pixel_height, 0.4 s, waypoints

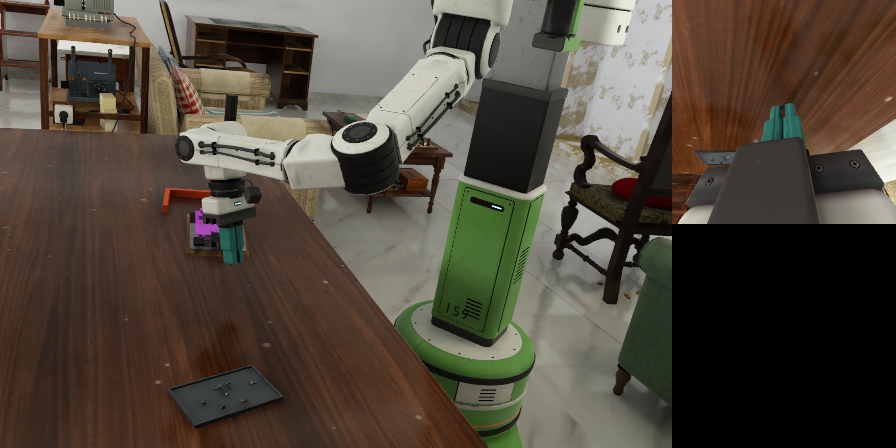R -129 547 1171, 18 97 -15, 62 1 78, 6. Base. Camera 629, 5 36 93, 99 -13 0

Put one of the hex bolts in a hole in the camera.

R227232078522479531494
